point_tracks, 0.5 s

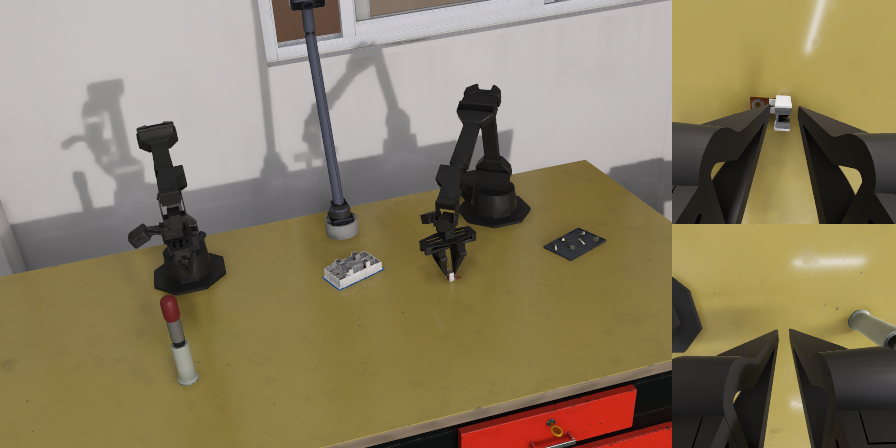R -358 113 1735, 10 87 49, 27 45 -85, 9. L 301 123 1903, 10 87 48, -92 26 -29, 23. Camera 1095, -10 -87 -49
0: (176.5, 226.8, 1.676)
1: (186.4, 266.6, 1.747)
2: (187.5, 272.7, 1.722)
10: (447.1, 230.0, 1.846)
11: (441.1, 271.6, 1.896)
12: (455.3, 267.0, 1.909)

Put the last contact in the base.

0: (176.6, 226.9, 1.676)
1: (186.5, 266.7, 1.747)
2: (187.6, 272.8, 1.722)
10: (447.1, 230.5, 1.846)
11: (444.7, 270.9, 1.901)
12: (451.9, 268.5, 1.907)
